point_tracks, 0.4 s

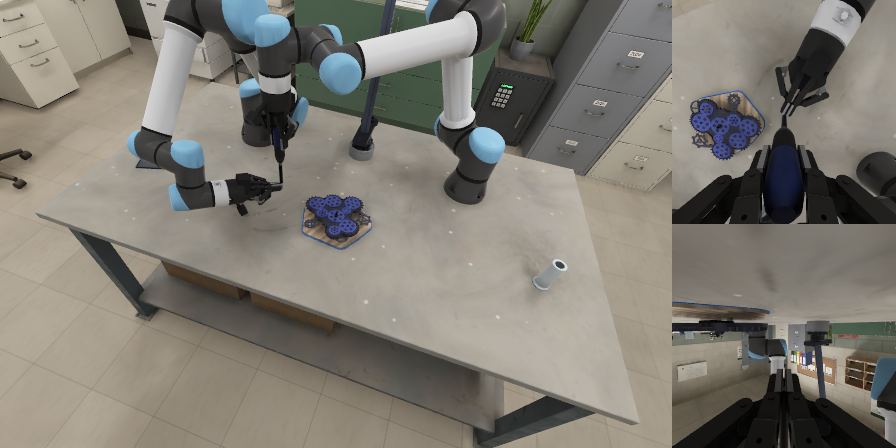R -195 -118 1029, 86 -17 47, -45 -69 57, 2. L -160 -237 909, -8 66 75, -80 -49 35, 30. Camera 796, 7 -66 -75
0: (235.1, 190.4, 0.972)
1: (274.6, 188.0, 1.023)
2: (272.2, 183.7, 1.035)
10: (275.3, 97.5, 0.820)
11: (271.3, 134.7, 0.918)
12: (284.4, 141.7, 0.901)

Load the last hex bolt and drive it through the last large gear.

0: (235.2, 190.5, 0.972)
1: (274.5, 187.9, 1.023)
2: (272.4, 183.9, 1.035)
10: (275.2, 97.6, 0.819)
11: (273.1, 135.2, 0.917)
12: (282.6, 141.4, 0.901)
